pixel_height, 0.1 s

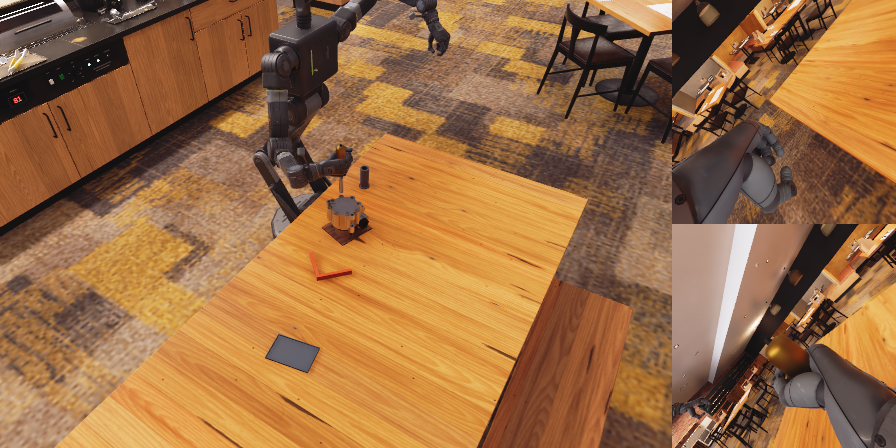R 31 1073 1577, 55 -7 83, 83 -8 -55, 0, tips 35 64 102, 20 38 68, 5 37 68, -9 33 63, -22 32 59. L 434 984 2199, 0 100 0, -59 0 80, 7, tips 18 -31 106, 18 -63 108, 6 -44 74, -10 -40 66, -21 -39 60. Base. Camera 1383, -1 67 74, 100 2 0

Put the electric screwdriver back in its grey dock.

R351145317500498500500t499502499i500506489m500508489r498511492l500509489 L435054398500500500499t500500499i500501500m500500500r500500500l500500500 B500500500
